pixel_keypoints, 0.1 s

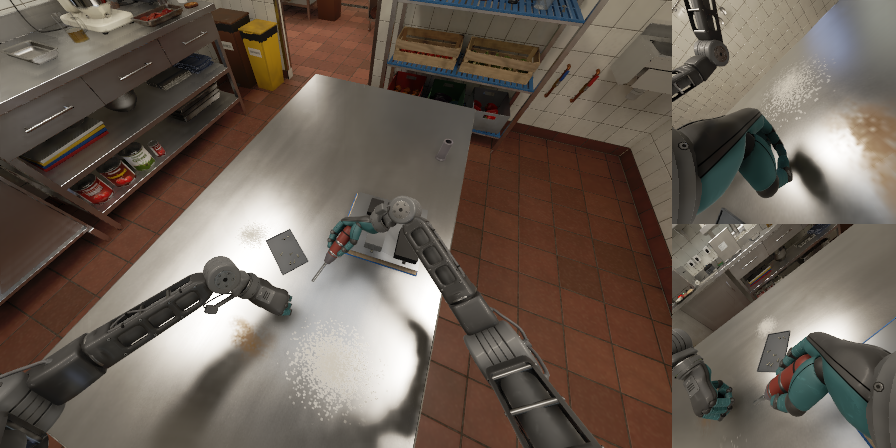R 1 71 658, -57 82 10, -54 -46 70, 27, tips 15 24 124, 24 65 125, 7 66 126, -10 43 55. L -164 248 672, 7 43 90, -92 -33 22, 0, tips 18 -40 106, 19 -52 108, 6 -43 68, -10 -41 61. Base. Head 1 58. Camera 1477, 0 -52 -85

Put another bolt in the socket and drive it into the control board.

R513501531492554513486545496t502531489i498484495m499485494r500499500 L430623488441625492449633485t500498499i500503498m500500500r500500500 B500500500 E500500
